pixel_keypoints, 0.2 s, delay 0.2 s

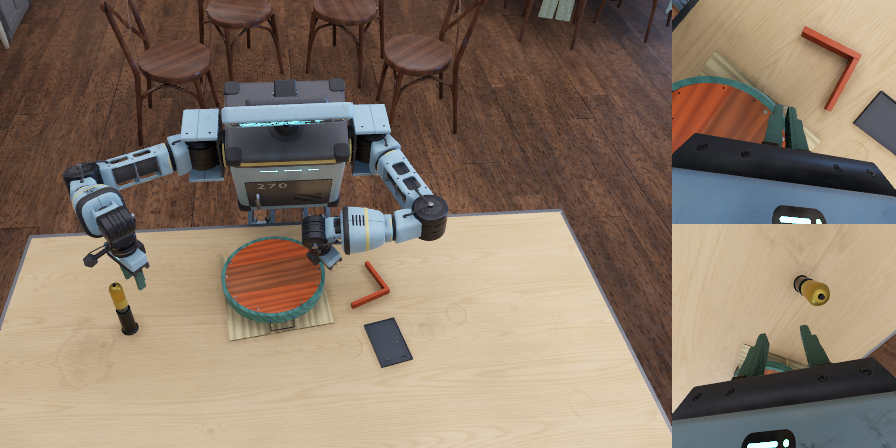R -524 144 1588, -3 69 72, -77 -47 43, 44. L -23 115 1798, 16 45 88, 66 61 -44, 6. Base. Camera 1495, 3 -70 -71

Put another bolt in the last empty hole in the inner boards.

R289535500 L465530516482551516479547514 B500500500
